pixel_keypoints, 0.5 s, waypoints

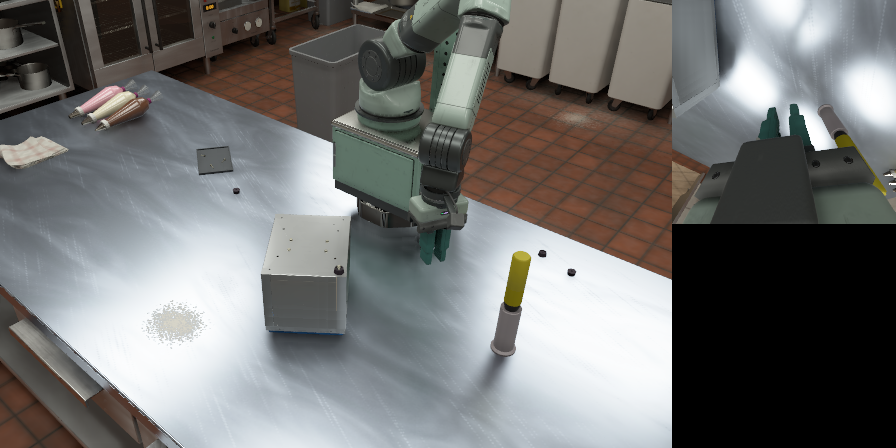R 181 56 1190, -1 83 56, 94 -19 29, 18. Camera 892, 0 -82 -57

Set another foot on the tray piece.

R649468532635554523643537539
